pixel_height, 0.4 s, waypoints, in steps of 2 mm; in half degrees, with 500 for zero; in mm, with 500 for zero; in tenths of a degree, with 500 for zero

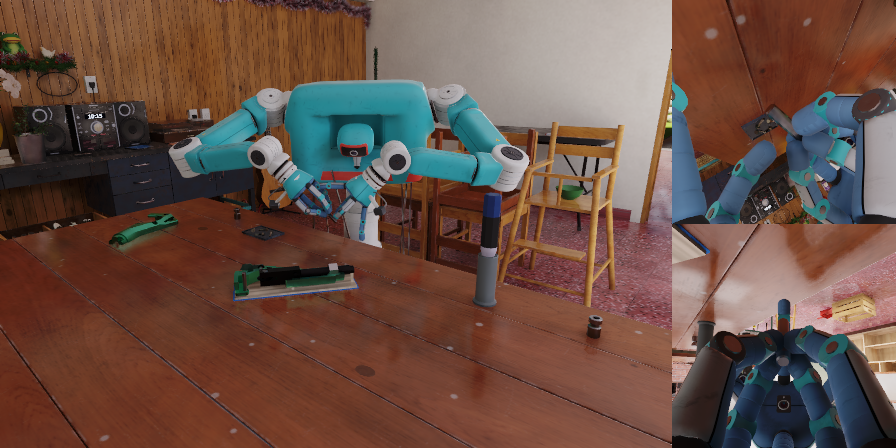R -35 327 1151, 70 71 -12, 61 -50 62, 4, tips 0 -9 123, 8 0 124, 0 8 124, -9 0 123. L -9 338 1146, -70 71 11, -16 0 -99, 20, tips 0 16 110, 91 0 113, 0 -17 111, -94 0 110. Base. Camera 1216, -1 30 95, 100 2 0

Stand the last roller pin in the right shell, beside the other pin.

R318207450500500500496t500509495i487499492m501486492r511499493 L349205452500500500501t500500500i506500495m500500500r497500498 B500500500
